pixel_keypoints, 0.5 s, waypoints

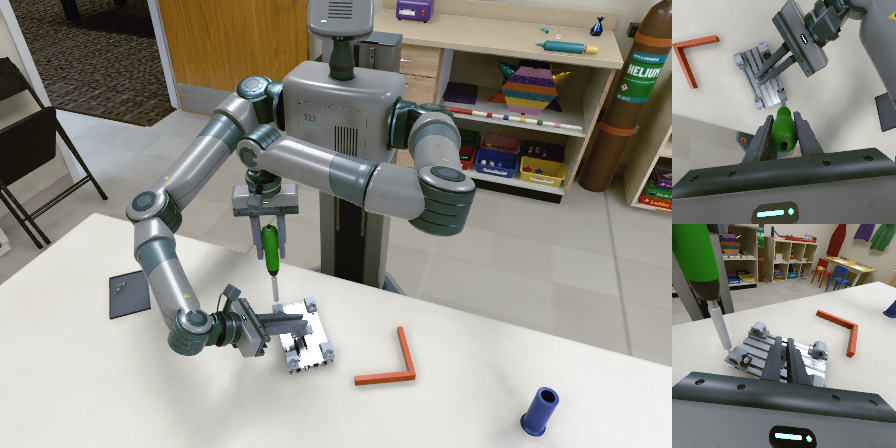R -83 223 1044, 75 7 66, 53 53 -66, 10. L -142 61 1009, -1 78 63, -100 5 -8, 36. Base. Camera 889, 1 -78 -63

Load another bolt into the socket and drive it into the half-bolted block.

R417651502459638505467654500 L430481506424546506446545506 B500500500
